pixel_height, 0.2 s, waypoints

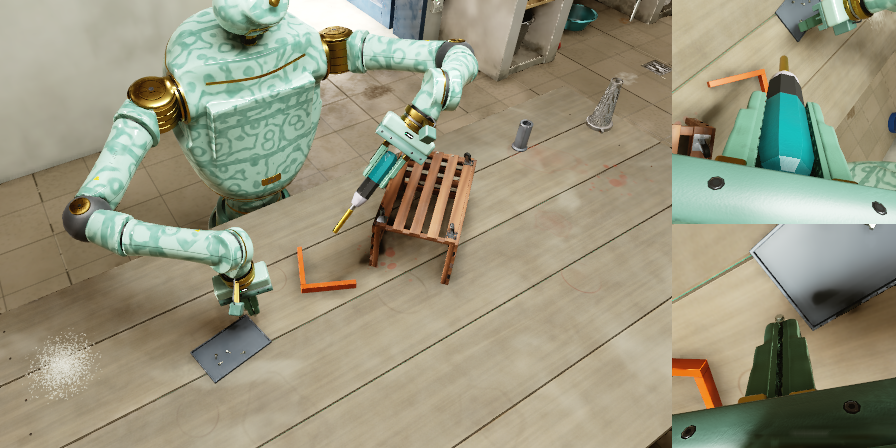R -174 972 685, 11 99 6, -95 12 -29, 2. L 86 715 826, -57 75 -35, -82 -47 32, 29. Base. Camera 1038, 0 72 70, 100 -1 0

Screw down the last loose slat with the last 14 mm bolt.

R264298085501460485499 L375175323500500500471 B500500500
